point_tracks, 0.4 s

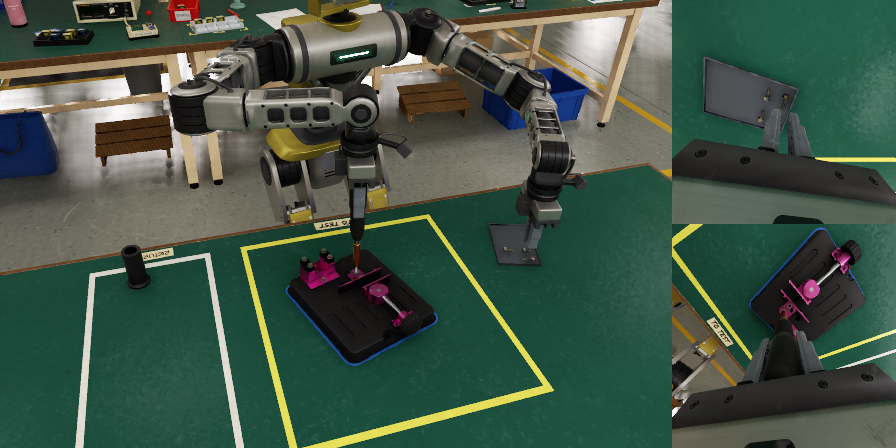R 42 -37 1116, 0 80 60, 7 60 -80, 34. L 423 35 1254, 1 80 61, 4 61 -79, 12. Base. Camera 841, 0 -80 -60
0: (358.2, 149.6, 1.044)
1: (355.2, 196.2, 1.138)
2: (358.0, 212.2, 1.094)
10: (541.2, 193.2, 1.181)
11: (531.9, 243.5, 1.241)
12: (527.5, 234.4, 1.266)
base: (0.000, 0.000, 0.000)

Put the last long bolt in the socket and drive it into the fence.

0: (358.1, 149.2, 1.045)
1: (355.4, 197.3, 1.134)
2: (357.7, 210.3, 1.099)
10: (540.9, 194.4, 1.183)
11: (531.7, 244.6, 1.243)
12: (527.2, 235.5, 1.268)
